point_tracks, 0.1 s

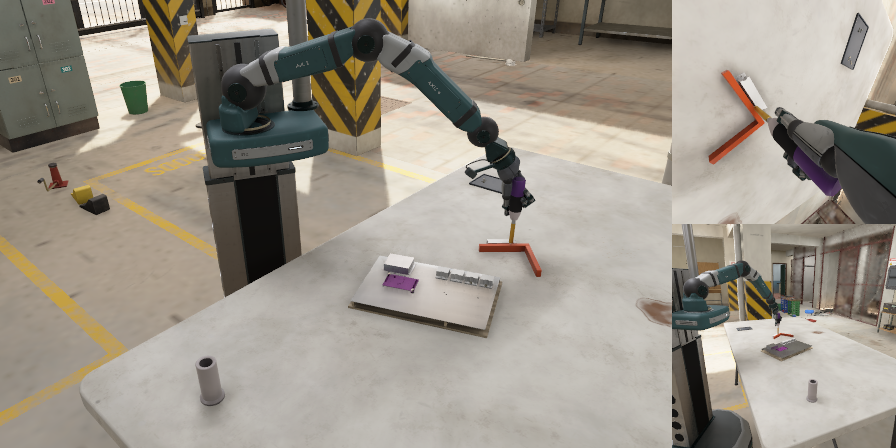R 500 -38 1436, 51 79 -35, 39 15 91, 0, tips 71 93 77, 22 47 84, 5 40 72. Base. Camera 815, -4 -88 -48
0: (503.8, 172.1, 1.478)
1: (532.7, 207.3, 1.427)
2: (533.3, 208.7, 1.445)
3: (0.071, 0.093, 0.077)
4: (0.022, 0.047, 0.084)
5: (0.005, 0.040, 0.072)
base: (0.000, 0.000, 0.000)

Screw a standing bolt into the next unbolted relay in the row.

0: (503.6, 172.5, 1.477)
1: (532.8, 207.5, 1.426)
2: (533.3, 208.9, 1.444)
3: (0.064, 0.096, 0.080)
4: (0.022, 0.045, 0.078)
5: (0.005, 0.042, 0.066)
